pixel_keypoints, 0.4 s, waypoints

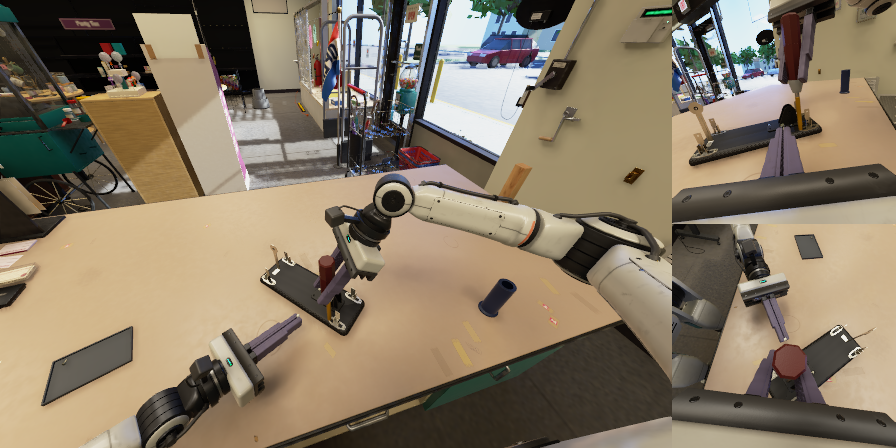R -29 146 488, -48 75 46, -26 -62 74, 30. L -97 231 528, 69 -30 66, 71 44 -54, 2. Base. Head -14 40. Camera 572, 0 -77 -64

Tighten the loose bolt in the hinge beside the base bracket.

R513543506486606528484594481 L410697501460647504457641497 B500500500
